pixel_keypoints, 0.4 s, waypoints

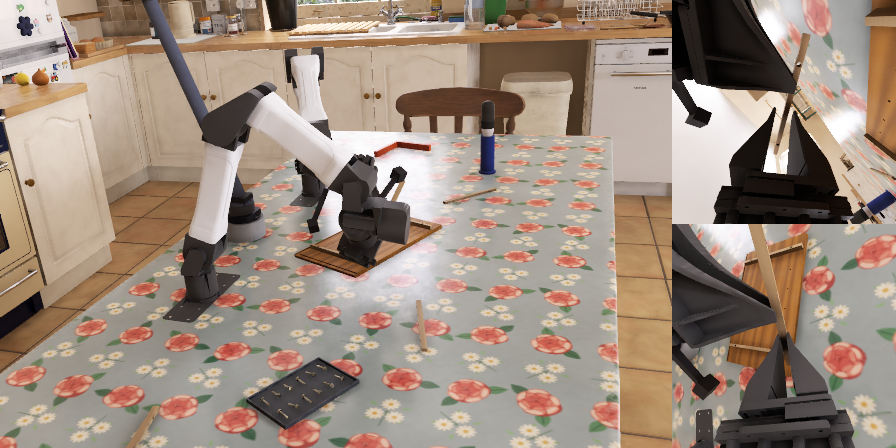R 87 10 1372, 19 30 93, 88 37 -30, 9. L 94 -24 1389, 88 36 -30, 19 31 93, 22. Camera 1389, -7 -92 -38

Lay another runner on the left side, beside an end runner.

R533477500536503499547509500 L494450499547485497544477501
